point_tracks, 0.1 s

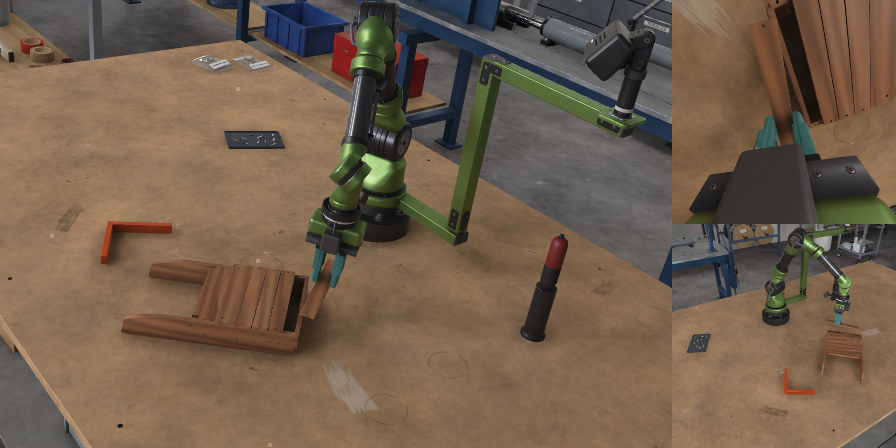R -18 95 1506, -19 83 52, -95 -30 12, 25. Camera 1696, 11 -85 -51
0: (337.8, 220.0, 1.444)
1: (336.5, 278.4, 1.503)
2: (313.5, 271.0, 1.508)

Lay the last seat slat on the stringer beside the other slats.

0: (320.1, 221.2, 1.445)
1: (312.6, 277.6, 1.505)
2: (302.0, 275.0, 1.505)
